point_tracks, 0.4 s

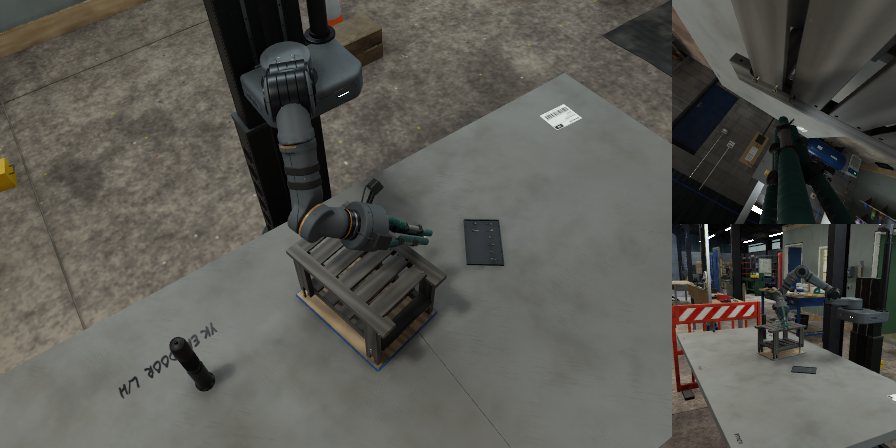R 197 26 1226, 83 12 55, -51 55 66, 9. Base. Camera 1242, -8 -60 -80
0: (380.6, 228.5, 1.160)
1: (426.4, 231.1, 1.216)
2: (418.4, 238.1, 1.236)
base: (0.000, 0.000, 0.000)

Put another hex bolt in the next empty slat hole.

0: (345.5, 251.9, 1.166)
1: (398.0, 241.0, 1.194)
2: (394.7, 248.8, 1.214)
